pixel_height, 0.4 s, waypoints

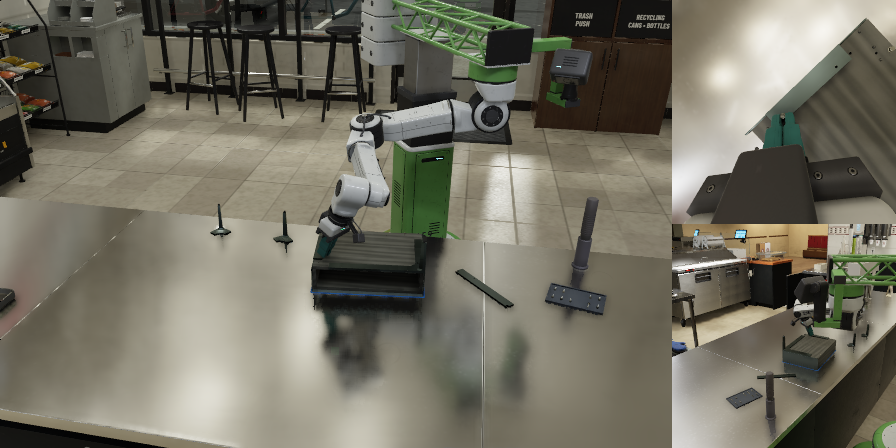R -37 863 1537, -33 92 22, 62 3 78, 6. Base. Camera 965, 0 45 89, 100 1 0

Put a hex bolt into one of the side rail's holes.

R323250101500499500515 B500501500
